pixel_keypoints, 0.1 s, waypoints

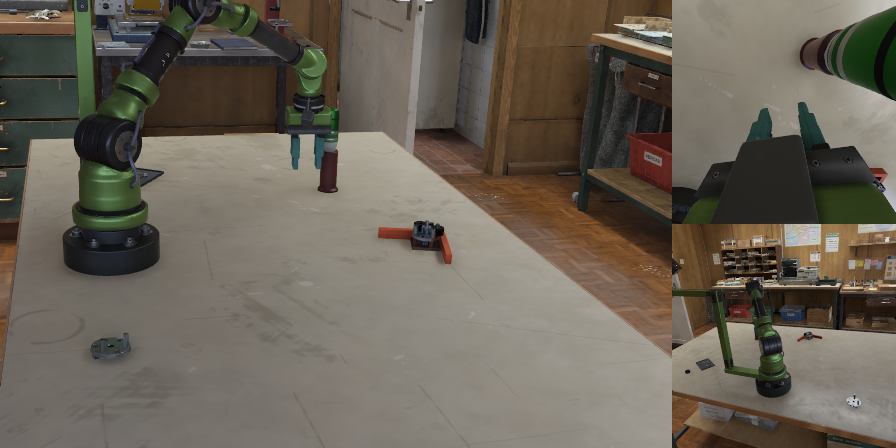R -65 -136 1972, -5 90 43, 98 -3 19, 40. Camera 633, 5 -94 -34

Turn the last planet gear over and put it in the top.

R441323514427398516451399513
